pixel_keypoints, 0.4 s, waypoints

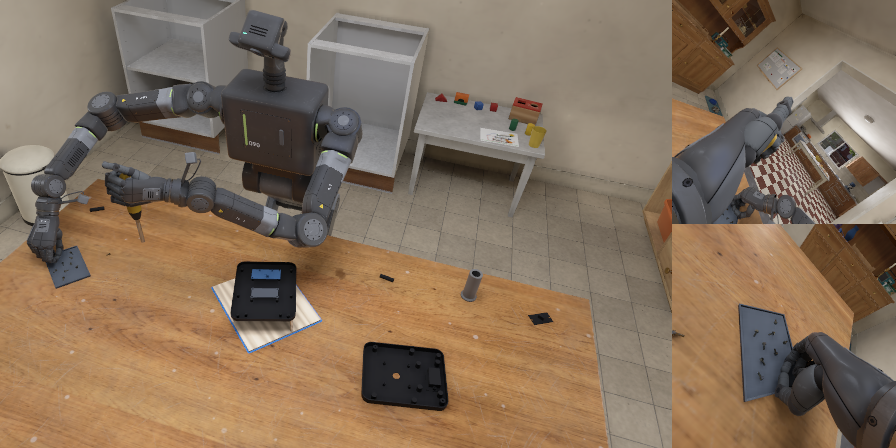R -841 106 1529, -7 76 64, -1 64 -76, 0, tips 18 39 106, 19 51 108, 6 43 72, -10 40 64, -21 39 58. L -546 -131 1232, -84 -46 29, 49 -41 77, 0, tips 66 -95 79, 22 -46 80, 5 -41 78, -11 -42 76, -29 -48 75. Base. Camera 1126, 7 -76 -65

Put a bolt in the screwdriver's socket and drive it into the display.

R211504498t501505497i501495496m500500495r500500496l500500496 L312449499279416500273420500t499499501i500501496m500500495r500499497l500500499 B500500500
